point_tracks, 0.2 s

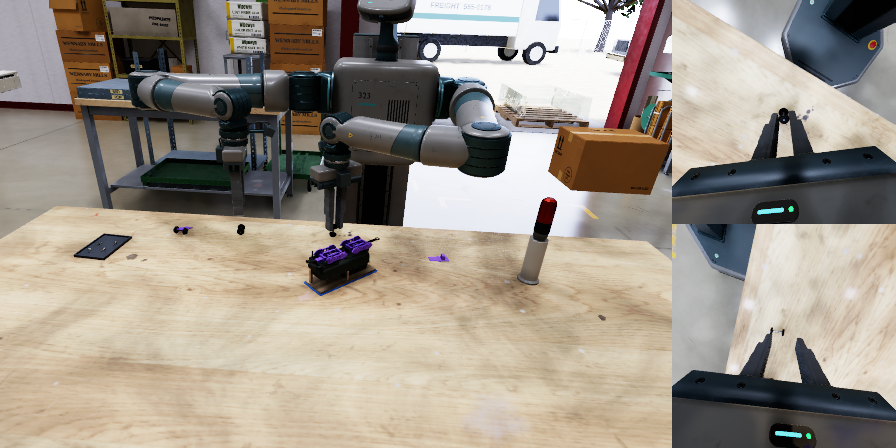R -251 -46 1090, -3 90 43, 12 43 -89, 44. L -5 1 1123, -4 90 44, 83 -21 51, 20. Base. Camera 527, 4 -90 -44
0: (235.1, 160.7, 1.038)
1: (239.3, 200.5, 1.118)
2: (237.2, 210.2, 1.061)
10: (334.9, 181.3, 1.070)
11: (339.4, 222.0, 1.133)
12: (327.0, 225.1, 1.113)
base: (0.000, 0.000, 0.000)

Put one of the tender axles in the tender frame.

0: (235.1, 160.8, 1.038)
1: (239.3, 200.6, 1.118)
2: (237.2, 210.4, 1.061)
10: (337.8, 184.7, 1.063)
11: (341.8, 225.5, 1.125)
12: (330.0, 228.6, 1.106)
